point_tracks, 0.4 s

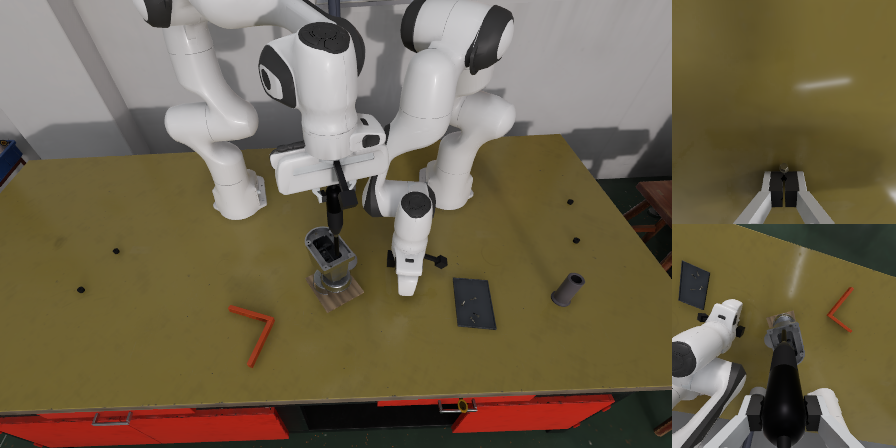R -4 -59 682, 4 68 74, -96 23 -16, 33. L 195 141 1037, 4 67 74, -12 74 -66, 2. Camera 884, -4 -67 -74
0: (329.6, 138.0, 0.594)
1: (346.0, 189.0, 0.686)
2: (319.3, 195.0, 0.678)
10: (407.5, 246.1, 0.948)
11: (403.0, 275.2, 1.030)
12: (403.0, 269.0, 1.044)

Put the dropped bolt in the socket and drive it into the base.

0: (337.4, 134.2, 0.593)
1: (350.3, 186.3, 0.685)
2: (328.7, 191.1, 0.678)
10: (409.5, 241.9, 0.932)
11: (403.6, 271.5, 1.015)
12: (403.2, 265.7, 1.028)
